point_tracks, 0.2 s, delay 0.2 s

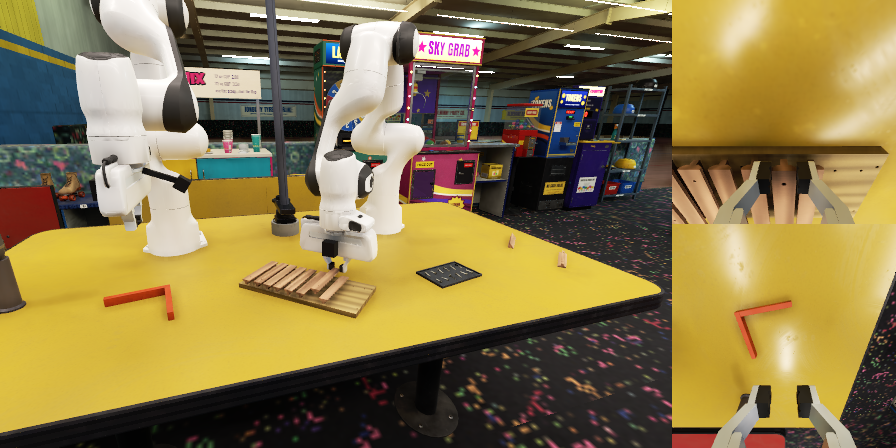R -381 -6 624, -1 95 30, 30 29 -91, 22. L 3 108 849, -1 95 30, 91 14 -40, 20. Camera 401, 1 -95 -30
0: (120.7, 155.0, 0.588)
1: (135.2, 216.6, 0.643)
2: (129.6, 223.0, 0.605)
10: (336.6, 220.2, 0.812)
11: (343.3, 266.5, 0.840)
12: (328.9, 263.6, 0.857)

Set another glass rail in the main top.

0: (120.6, 155.0, 0.588)
1: (135.1, 216.6, 0.643)
2: (129.5, 223.0, 0.605)
10: (336.5, 224.7, 0.817)
11: (339.3, 270.0, 0.849)
12: (332.3, 268.4, 0.857)
